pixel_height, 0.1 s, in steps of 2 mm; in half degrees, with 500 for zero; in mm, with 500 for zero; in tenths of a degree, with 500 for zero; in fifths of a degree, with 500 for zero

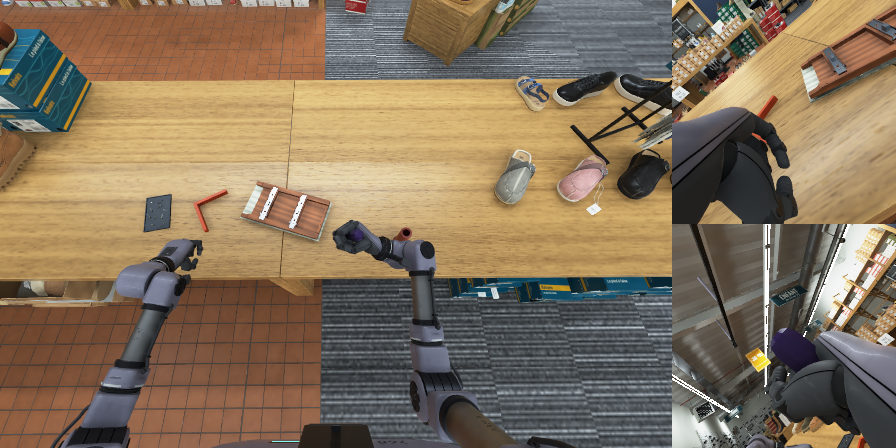R -14 570 163, -88 -19 -43, -31 -46 83, 0, tips 35 64 103, 21 39 66, 5 38 66, -11 33 62, -26 31 60. L -456 794 189, 0 100 0, 0 0 -100, 1, tips 15 -35 108, 22 -58 109, 5 -44 74, -11 -40 66, -27 -38 59. Base. Head 0 69. Camera 1645, 0 93 36, 100 0 0

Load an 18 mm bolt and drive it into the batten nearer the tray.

R322250537505490503500t500502499i501507493m500509491r499508489l498509485 L197257425500500500499t500500500i500500500m500500500r500500500l500500500 B500500500
